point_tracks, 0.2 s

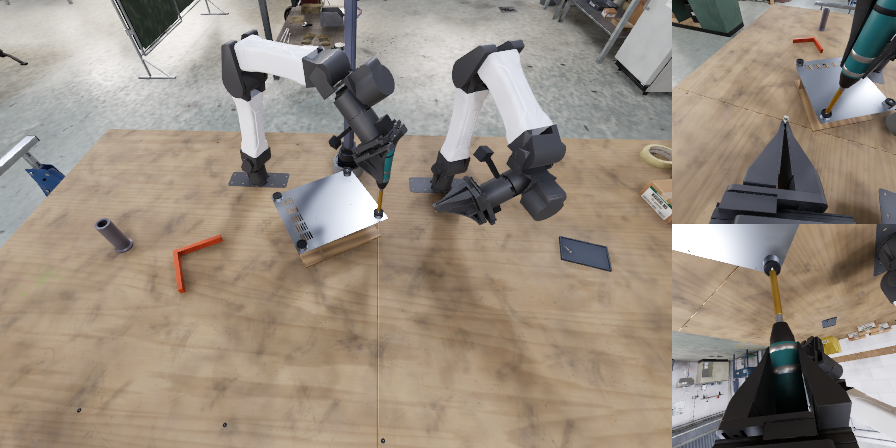R 107 -114 716, 60 73 32, 54 -67 51, 33. L 224 -40 678, -83 48 28, -13 -66 74, 2. Camera 719, -4 -62 -78
0: (350.9, 130.3, 0.677)
1: (375.9, 180.3, 0.703)
2: (386.6, 166.7, 0.729)
10: (491.5, 176.2, 0.644)
11: (436.0, 201.7, 0.686)
12: (439.7, 207.9, 0.670)

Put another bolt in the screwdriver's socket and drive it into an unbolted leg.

0: (351.2, 130.7, 0.678)
1: (377.4, 179.2, 0.705)
2: (386.1, 168.2, 0.727)
10: (491.5, 176.2, 0.644)
11: (436.2, 202.0, 0.685)
12: (439.6, 207.7, 0.670)
